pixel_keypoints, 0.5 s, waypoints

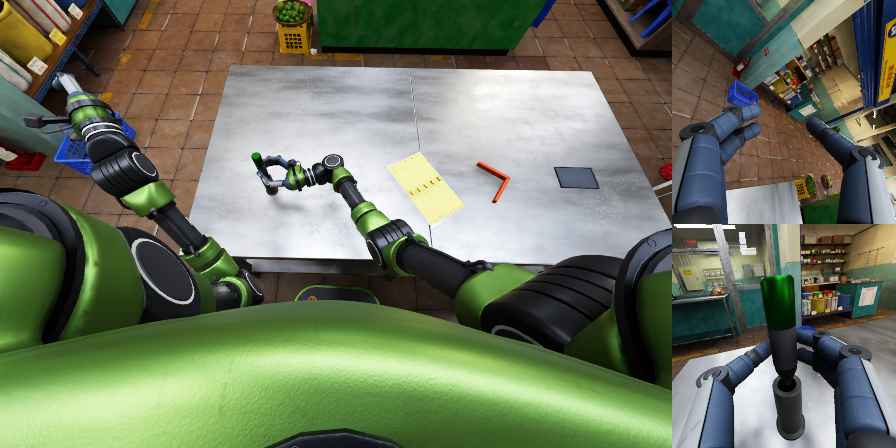R -242 -185 788, -95 -29 12, 31 -89 34, 23, tips 0 -20 145, 12 20 146, -12 20 146. L -570 -252 495, -83 -43 35, 24 -85 -47, 49, tips 0 34 145, 12 -33 146, -12 -33 146. Base. Camera 1577, 0 -36 -93

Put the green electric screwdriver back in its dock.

R461435517427425520430416514t500521491i500482493m500483494 L257343499t500500500i500500500m500500500 B500501500
